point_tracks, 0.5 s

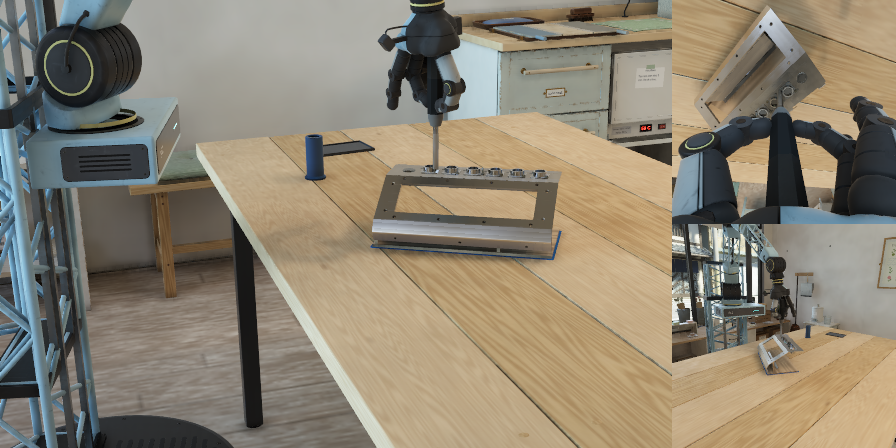R 176 -210 1777, 10 91 41, -47 -32 82, 21, tips 0 -26 158, 30 95 177, 0 19 160, -30 95 176. Camera 579, -3 -95 -31
0: (428.9, 40.4, 1.728)
1: (439.5, 108.6, 1.760)
2: (426.8, 103.6, 1.794)
3: (0.000, -0.026, 0.158)
4: (0.030, 0.095, 0.177)
5: (0.000, 0.019, 0.160)
6: (-0.030, 0.095, 0.176)

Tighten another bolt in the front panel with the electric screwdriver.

0: (428.8, 40.2, 1.728)
1: (437.2, 107.6, 1.766)
2: (429.1, 104.4, 1.788)
3: (0.000, -0.014, 0.152)
4: (0.030, 0.095, 0.176)
5: (0.000, -0.002, 0.147)
